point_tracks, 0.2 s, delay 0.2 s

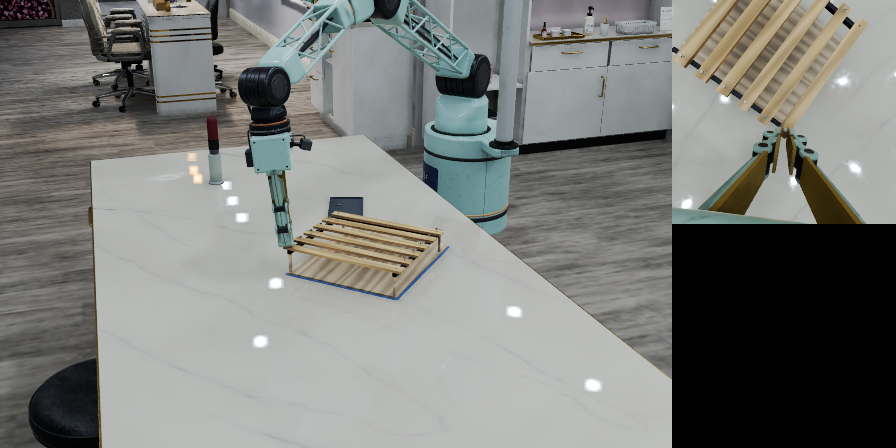R -116 26 1782, 11 95 30, 0 30 -95, 11. Base. Camera 786, -1 -93 -38
0: (277.0, 183.6, 1.746)
1: (284.5, 232.1, 1.797)
2: (283.6, 236.5, 1.767)
base: (0.000, 0.000, 0.000)

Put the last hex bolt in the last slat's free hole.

0: (286.8, 167.9, 1.762)
1: (288.7, 216.4, 1.816)
2: (287.7, 220.9, 1.784)
